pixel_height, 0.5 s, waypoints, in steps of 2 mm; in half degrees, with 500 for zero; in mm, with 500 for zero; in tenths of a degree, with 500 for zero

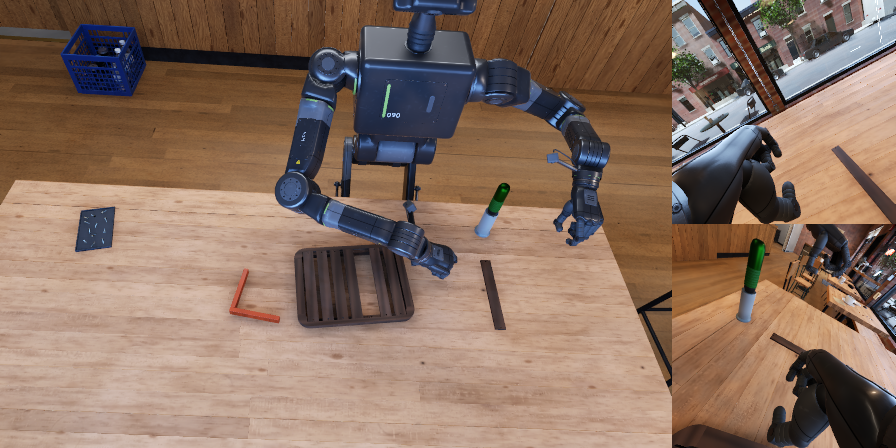R 313 1042 669, 0 98 20, 100 0 -1, 24, tips 17 20 107, 17 73 108, 6 44 74, -10 40 66, -21 39 59. L 628 927 686, -21 93 -31, -1 31 95, 23, tips 17 -21 107, 16 -73 107, 7 -44 74, -10 -40 66, -21 -39 60. Base. Camera 1881, 4 79 61, 100 -6 0

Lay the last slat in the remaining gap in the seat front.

R430264419500500500501t500500500i500499500m500500500r500500500l500500499 L562238477500500500500t500500500i500500500m500500500r500500500l500500500 B521621499
